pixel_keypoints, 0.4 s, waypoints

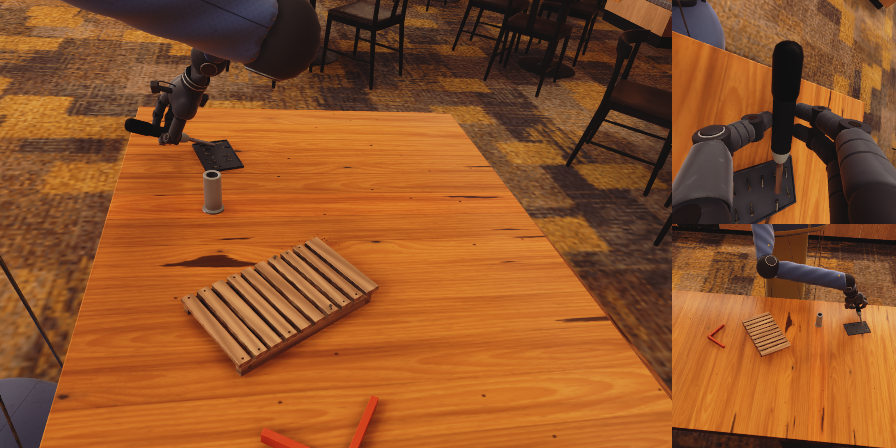R -425 -230 1331, -58 48 66, -20 -87 45, 23, tips 0 -24 176, 15 21 178, -15 21 178. Base. Camera 708, 10 -81 -58

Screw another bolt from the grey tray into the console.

R355314508336367509335354504t500521491i500485494m500481493 B500500500
